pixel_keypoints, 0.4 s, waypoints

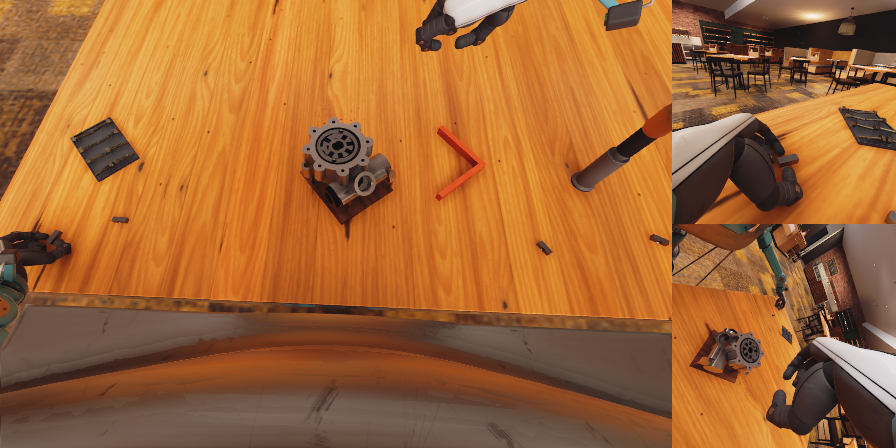R 151 -246 445, -10 5 99, -98 16 -11, 10, tips 17 30 107, 18 64 108, 7 44 74. L -554 29 636, 24 -32 92, 94 32 -14, 12, tips 17 -28 106, 18 -66 107, 6 -43 74. Base. Head 3 66. Camera 593, 0 -40 -92

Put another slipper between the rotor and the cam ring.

R658137500615234500598237501i500500500m500500500 L150560502228523502218518501t500495500i501508500m500500499
